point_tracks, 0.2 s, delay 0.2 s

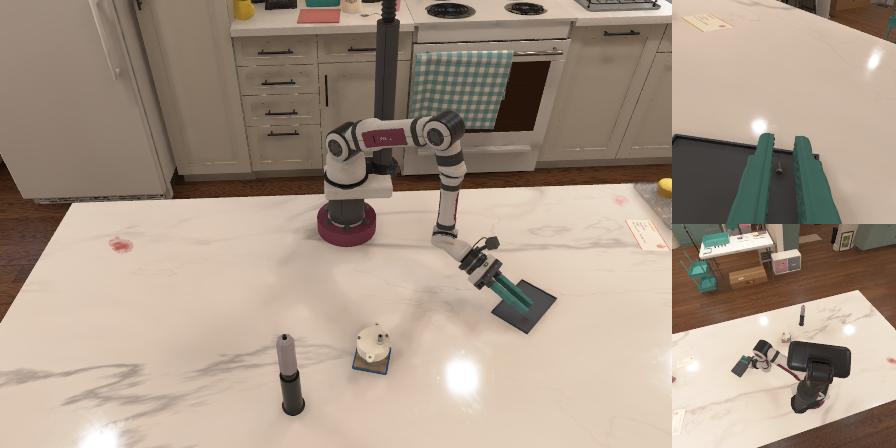R 441 191 1189, 73 65 -21, -63 51 -58, 15. Camera 964, -2 -77 -64
0: (483.3, 269.9, 1.214)
1: (526.8, 300.0, 1.199)
2: (520.5, 309.1, 1.179)

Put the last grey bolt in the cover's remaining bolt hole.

0: (483.3, 271.4, 1.219)
1: (526.7, 301.6, 1.203)
2: (520.4, 310.5, 1.183)
